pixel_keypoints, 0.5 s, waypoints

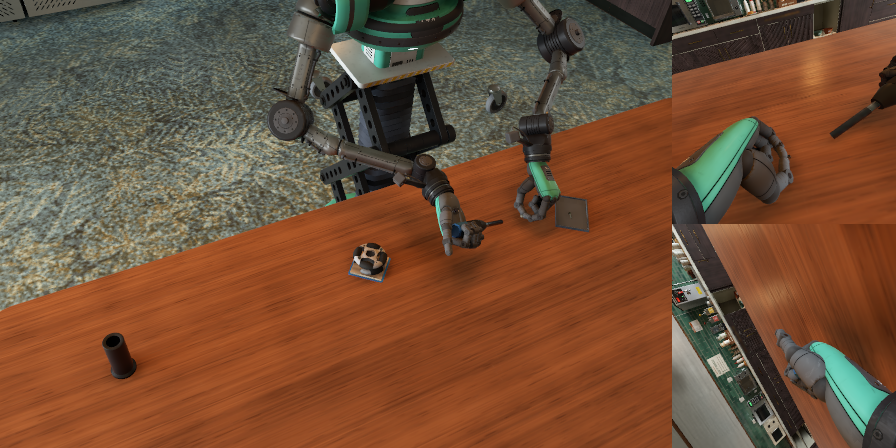R 301 17 1284, 64 17 -75, -10 98 14, 0, tips 65 95 80, 22 45 77, 5 43 76, -12 40 73, -29 52 77. L 447 -14 1489, -37 81 46, -55 -59 59, 0, tips 18 -40 106, 19 -51 108, 6 -45 63, -10 -43 56, -22 -42 51. Base. Camera 1810, 2 -71 -70

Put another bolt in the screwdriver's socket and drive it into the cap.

R600496500645504500643518500t499501500i500500498m500502497r501501498l500500500 L695434492664494483670502483t500495498i501505496m500501501r500500500l501500501 B500500500
